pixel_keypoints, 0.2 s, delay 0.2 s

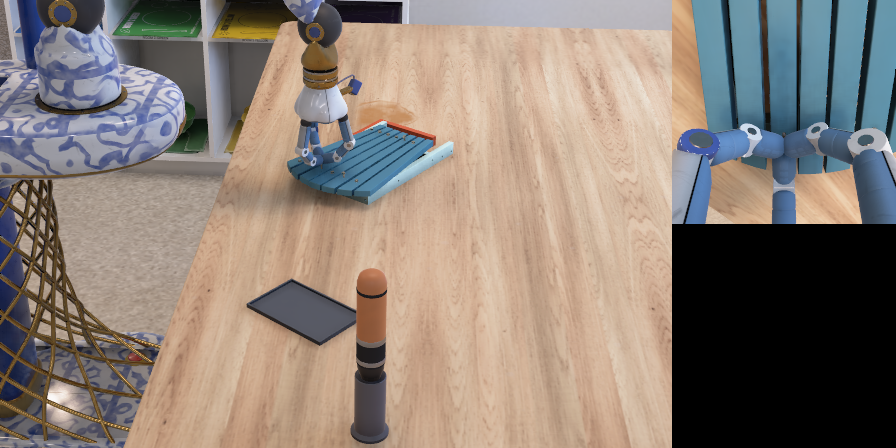R -26 -109 1972, 0 87 49, 33 46 -83, 0, tips 0 -8 133, 7 4 132, -7 4 133. Base. Camera 903, 0 -88 -48

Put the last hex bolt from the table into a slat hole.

R484316501t500506496i495496496m507496494
